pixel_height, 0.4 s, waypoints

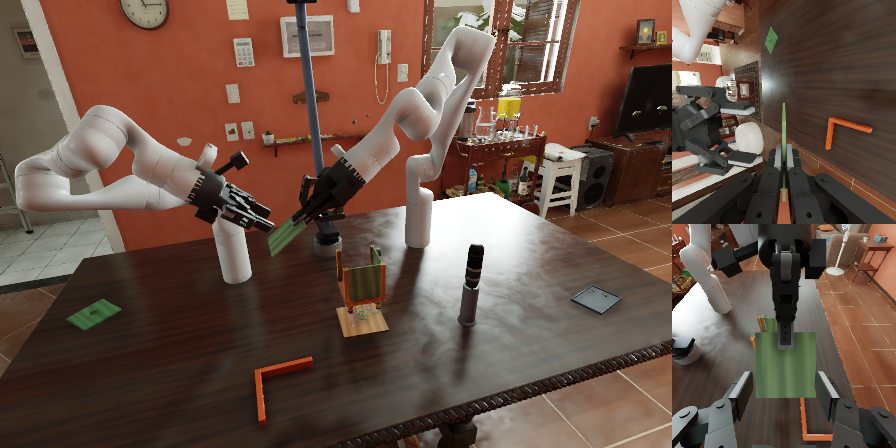R -165 300 671, 76 62 21, 26 1 -97, 67. L -86 313 690, -77 61 -20, 58 80 17, 2. Camera 665, -2 43 90, 100 5 0

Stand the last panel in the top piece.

R218230334525530523460 L316215345505503482498
